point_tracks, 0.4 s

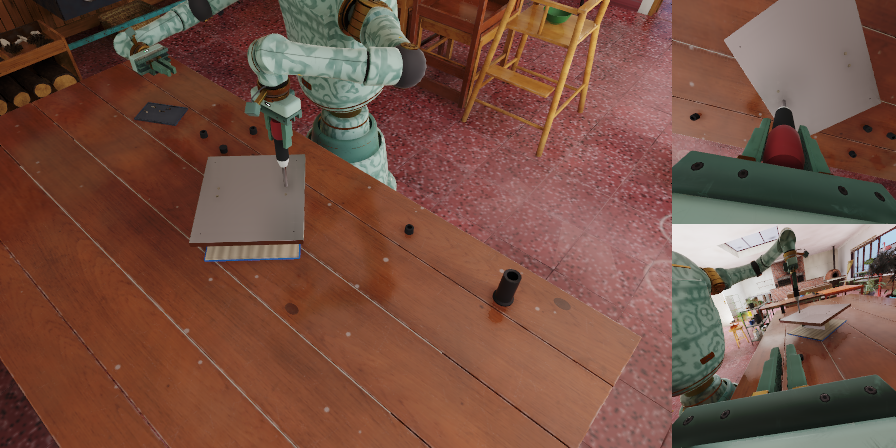R -504 -465 1498, 76 50 -41, -64 57 -51, 9. L -131 -200 1153, 1 67 74, -76 -48 44, 37. Base. Camera 972, -1 -67 -74
0: (144.7, 55.4, 1.547)
1: (172.6, 67.8, 1.506)
2: (164.9, 71.7, 1.491)
10: (273.9, 92.8, 1.064)
11: (270.3, 132.4, 1.166)
12: (287.8, 142.3, 1.141)
base: (0.000, 0.000, 0.000)

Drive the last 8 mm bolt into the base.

0: (144.7, 55.4, 1.547)
1: (172.7, 67.7, 1.506)
2: (164.8, 71.7, 1.491)
10: (274.3, 94.0, 1.068)
11: (276.1, 136.6, 1.161)
12: (282.2, 140.1, 1.152)
